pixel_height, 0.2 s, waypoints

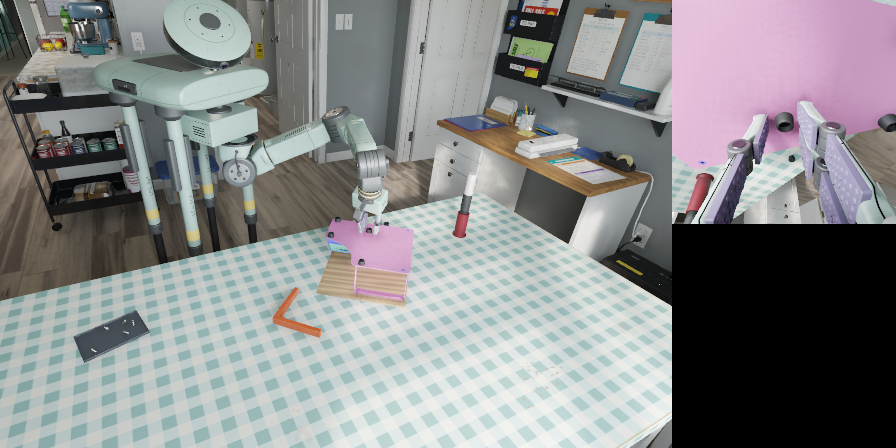R 117 631 1025, 8 94 33, -89 -8 46, 29. Base. Camera 777, 2 52 85, 100 -3 0

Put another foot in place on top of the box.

R369225149493500502499 B500500500
